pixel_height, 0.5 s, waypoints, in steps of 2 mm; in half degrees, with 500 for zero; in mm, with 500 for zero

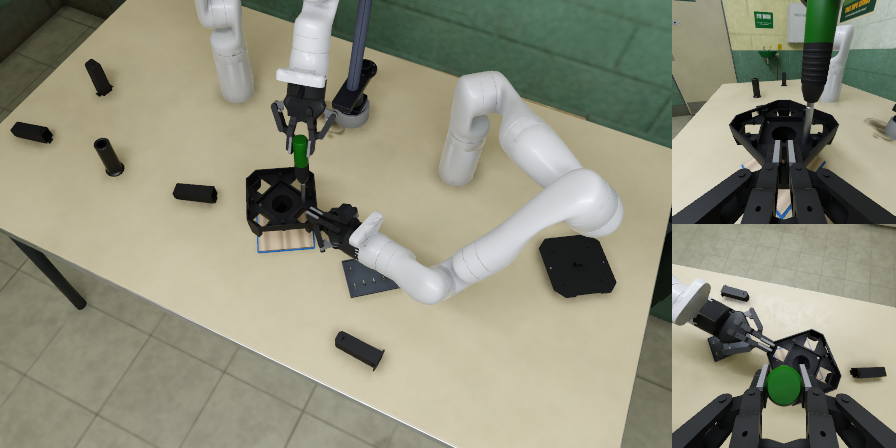R -67 924 754, -12 86 -50, -97 -1 23, 31. L -36 1081 676, -75 21 63, 64 0 77, 5. Camera 1987, 0 85 52, 100 -1 0

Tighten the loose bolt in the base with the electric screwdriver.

R300142531500495499469 L317218449500500500502
